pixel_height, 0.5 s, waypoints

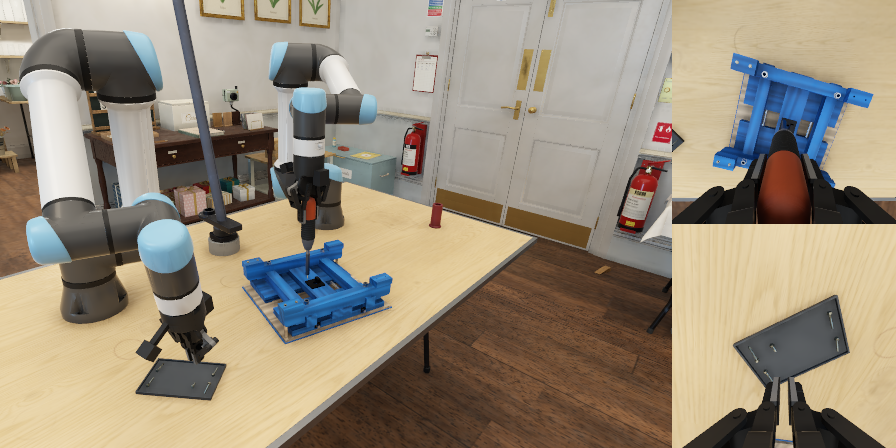R -254 547 654, -1 96 27, -87 -14 47, 8. L -55 377 987, 0 100 0, 68 0 74, 36. Camera 624, 1 38 92, 100 -4 0

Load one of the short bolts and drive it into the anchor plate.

R192364048471447491501 L307211248500500500465
